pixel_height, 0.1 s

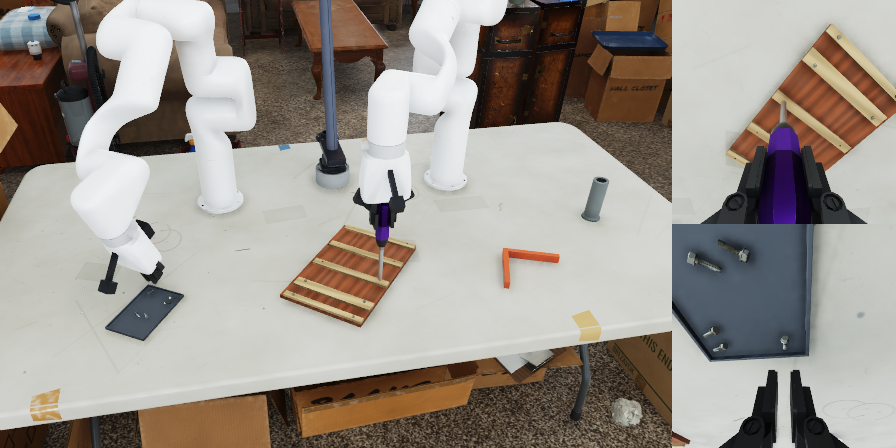R -410 806 997, 16 93 32, -89 0 45, 10. L 98 668 1012, 1 100 -2, -98 0 -19, 27. Camera 861, 0 56 83, 100 0 0

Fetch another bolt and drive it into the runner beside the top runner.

R150271055 L382217188500500500474
